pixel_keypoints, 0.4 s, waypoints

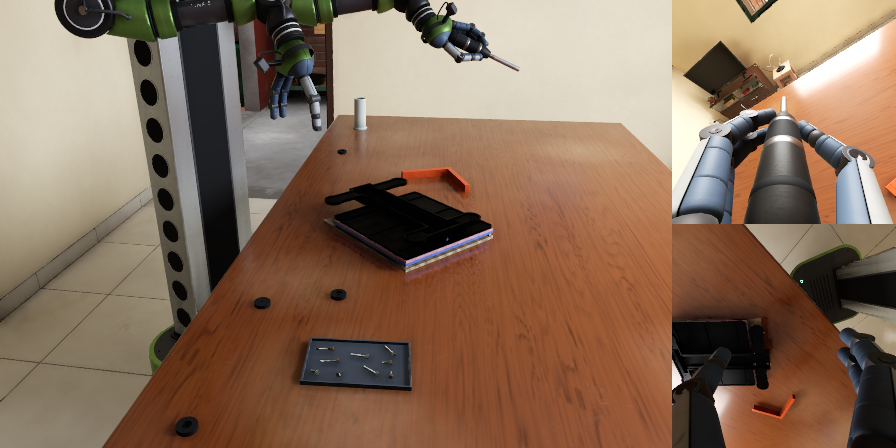R -82 -221 1160, 2 91 42, -63 -32 71, 120, tips 0 -69 145, 12 68 147, -12 68 147. L 360 -438 1408, 91 39 9, -32 85 -42, 21, tips 0 21 144, 12 -17 146, -12 -17 146. Base. Camera 511, -2 -91 -42

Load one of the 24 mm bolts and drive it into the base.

R457251500481349498440331502t500500500i500500500m500500500 L598202433636252425636251430t500469485i500523489m500524489 B500500500
